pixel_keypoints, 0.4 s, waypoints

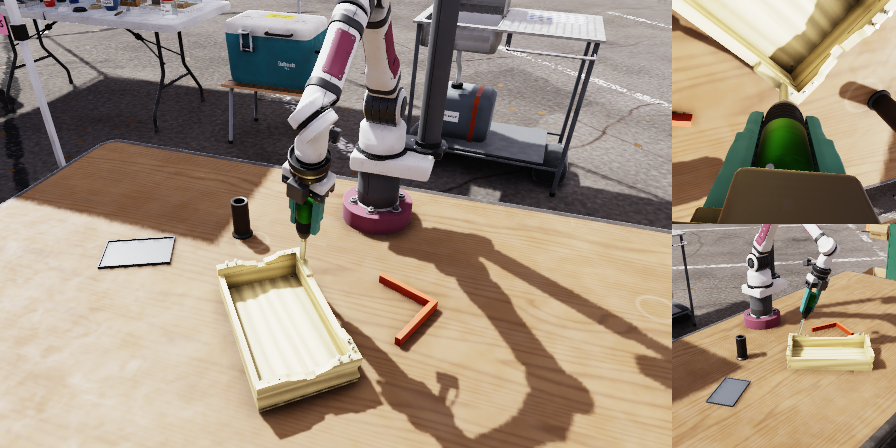R -56 -3 919, -10 61 79, -84 -48 27, 33. Camera 688, 2 -83 -56

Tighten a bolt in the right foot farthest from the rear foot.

R477415470478494471469487462
